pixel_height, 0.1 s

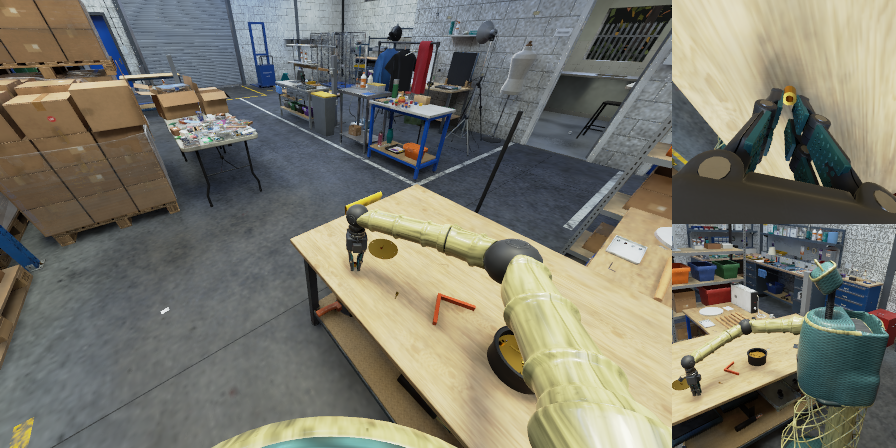R 81 751 688, 0 99 -14, 100 0 0, 14. Base. Camera 798, 0 61 79, 100 0 0

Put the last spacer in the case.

R360261076500512500490 B500500500
